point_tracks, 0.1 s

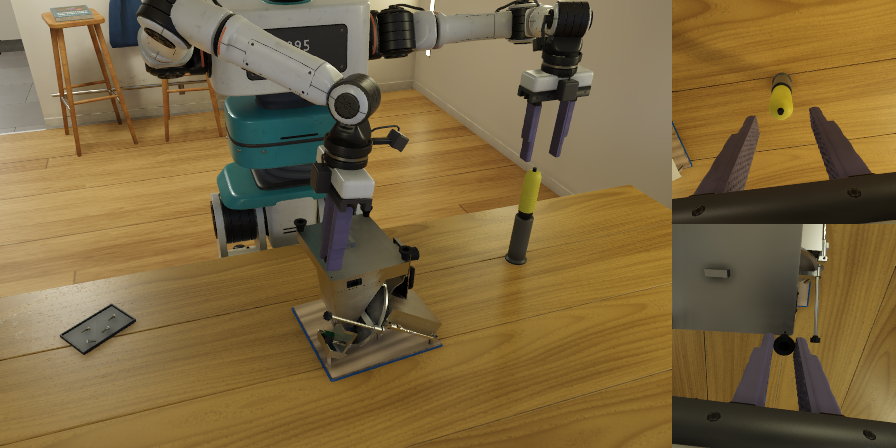R -8 52 903, -13 86 49, 31 51 -80, 23. L 414 -146 1146, 0 84 54, 95 -17 27, 58. Base. Camera 753, 0 -85 -53
0: (340.1, 188.6, 0.843)
1: (326.2, 248.3, 0.920)
2: (334.3, 263.3, 0.885)
10: (552.2, 93.7, 1.082)
11: (556.2, 148.4, 1.157)
12: (523.1, 153.5, 1.136)
base: (0.000, 0.000, 0.000)

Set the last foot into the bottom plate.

0: (340.0, 194.1, 0.847)
1: (326.4, 253.7, 0.923)
2: (334.0, 267.8, 0.890)
